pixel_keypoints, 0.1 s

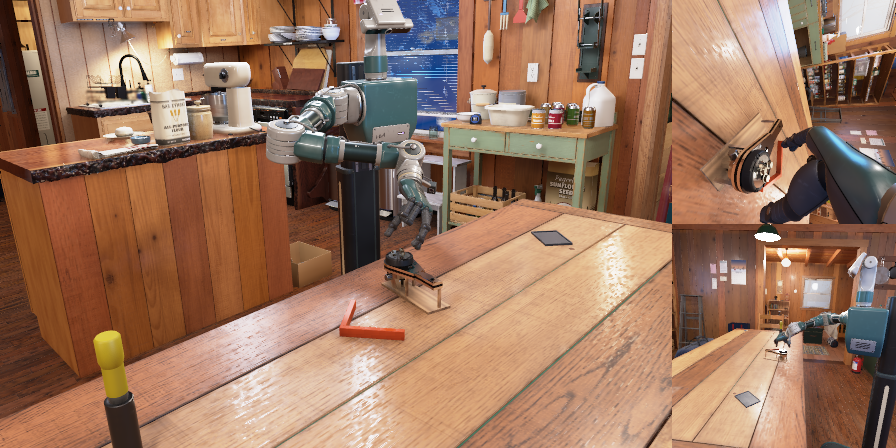R 158 31 1298, -50 86 -10, 55 23 -80, 87, tips 15 -3 125, 24 98 127, 6 101 125, -10 41 66, -21 39 59. Base. Camera 558, -4 -95 -30

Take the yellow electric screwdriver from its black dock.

R588444490553504489579518497t500504500i500496499m500489500r500500499l500500499
